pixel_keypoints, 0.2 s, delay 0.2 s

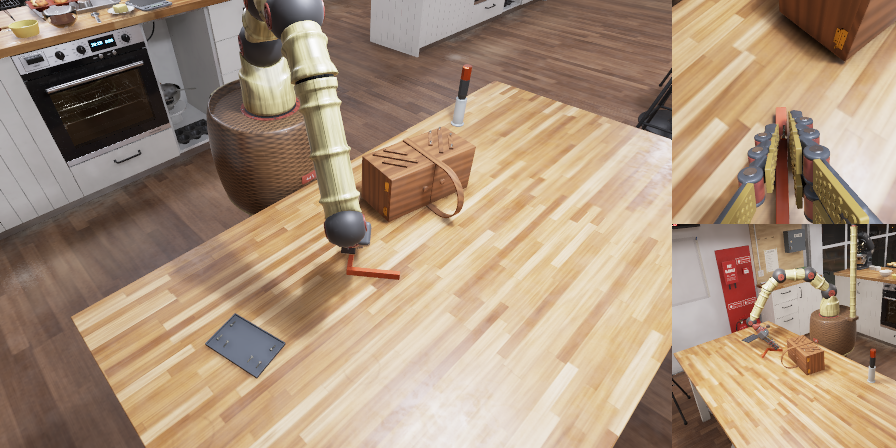R 47 39 1126, 10 12 99, 99 8 -11, 10. Base. Camera 1587, -2 -74 -67

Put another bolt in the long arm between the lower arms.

R512541500511523499523525499
